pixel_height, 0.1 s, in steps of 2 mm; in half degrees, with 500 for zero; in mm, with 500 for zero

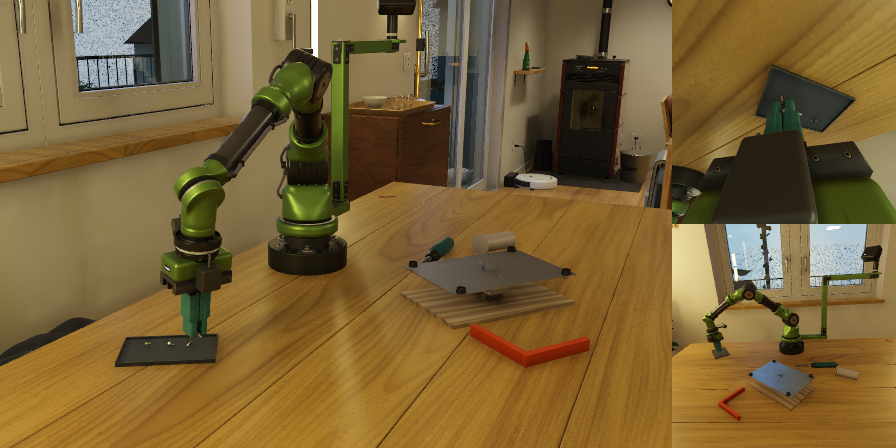R -215 438 1035, -10 99 10, -77 -1 -64, 6. Camera 1244, 0 26 97, 100 -1 0

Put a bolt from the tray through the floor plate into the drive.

R212305418500505500494
